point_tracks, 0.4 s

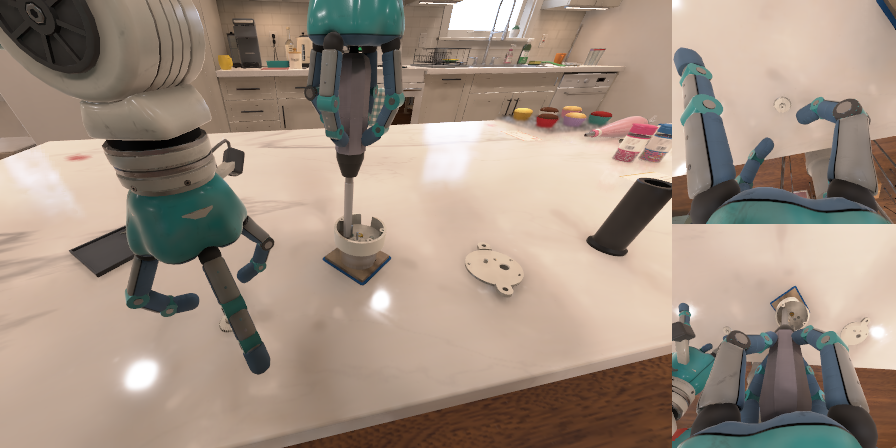R 15 -100 263, -1 81 58, 86 30 -41, 25, tips 0 -18 122, 20 0 123, 0 20 122, -18 0 122. L -119 70 250, -1 82 57, 77 -36 52, 38, tips 0 26 111, 93 0 111, 0 -25 111, -96 0 108. Base. Head -5 35. Camera 255, 0 -82 -57
0: (355.2, -26.0, 0.193)
1: (331.4, 127.4, 0.272)
2: (368.0, 133.3, 0.254)
3: (0.000, -0.018, 0.122)
4: (0.020, 0.000, 0.123)
5: (0.000, 0.020, 0.122)
6: (-0.018, 0.000, 0.122)
10: (176.7, 184.6, 0.181)
11: (246.5, 277.4, 0.265)
12: (188.9, 306.0, 0.235)
13: (0.000, 0.026, 0.111)
14: (0.093, 0.000, 0.111)
15: (0.000, -0.025, 0.111)
16: (-0.096, 0.000, 0.108)
base: (0.000, 0.000, 0.000)
head: (-0.085, 0.612)

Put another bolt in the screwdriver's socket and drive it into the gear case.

0: (355.6, -15.6, 0.197)
1: (337.8, 133.9, 0.272)
2: (362.0, 138.0, 0.260)
3: (0.000, 0.012, 0.101)
4: (-0.022, -0.003, 0.088)
5: (-0.001, -0.021, 0.088)
6: (0.022, -0.003, 0.087)
10: (177.4, 185.2, 0.182)
11: (246.6, 277.8, 0.265)
12: (189.6, 306.0, 0.235)
14: (0.096, 0.000, 0.108)
16: (-0.096, 0.000, 0.109)
head: (-0.082, 0.612)
